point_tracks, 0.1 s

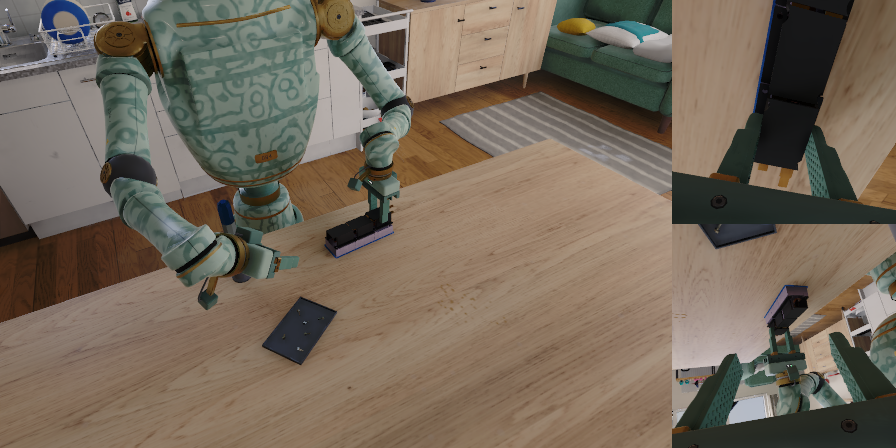R -116 57 817, 41 6 91, -87 -27 41, 75. L 110 -28 1137, 5 77 63, -51 -52 68, 37. Base. Camera 1517, -5 -78 -63
0: (233.2, 254.2, 0.708)
1: (294.2, 261.7, 0.798)
2: (252.9, 246.2, 0.837)
10: (377.7, 173.3, 1.061)
11: (371.2, 207.0, 1.156)
12: (383.8, 218.0, 1.117)
base: (0.000, 0.000, 0.000)

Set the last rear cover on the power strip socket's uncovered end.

0: (233.2, 254.1, 0.708)
1: (294.2, 261.6, 0.798)
2: (252.9, 246.2, 0.837)
10: (377.8, 174.3, 1.062)
11: (375.2, 211.2, 1.145)
12: (379.7, 215.2, 1.131)
